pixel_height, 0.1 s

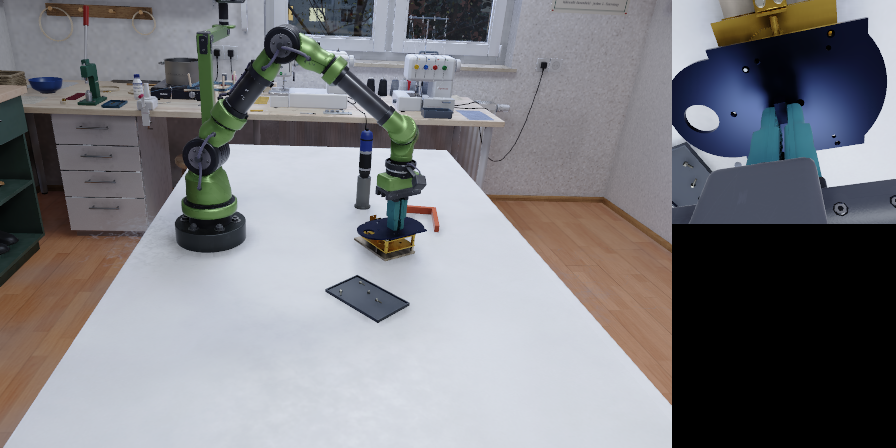R 161 490 1121, 1 100 0, 85 -1 52, 8. Camera 571, 2 41 91, 100 -4 0

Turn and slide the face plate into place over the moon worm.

R395222082500500500492
